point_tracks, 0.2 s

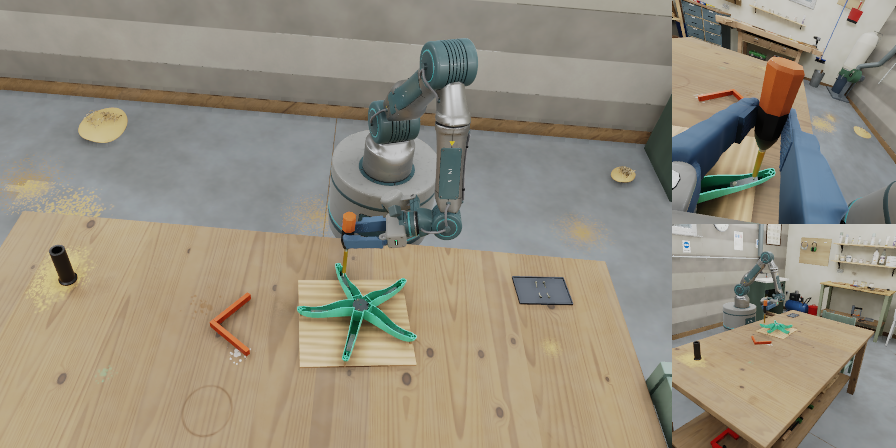R 28 15 1545, -98 9 18, 7 -70 71, 31. Base. Camera 1283, 6 -71 -70
0: (393.4, 224.5, 1.523)
1: (345.7, 236.0, 1.526)
2: (346.7, 221.8, 1.563)
base: (0.000, 0.000, 0.000)

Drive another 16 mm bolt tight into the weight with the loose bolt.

0: (393.5, 225.4, 1.525)
1: (345.9, 235.6, 1.532)
2: (346.8, 223.9, 1.562)
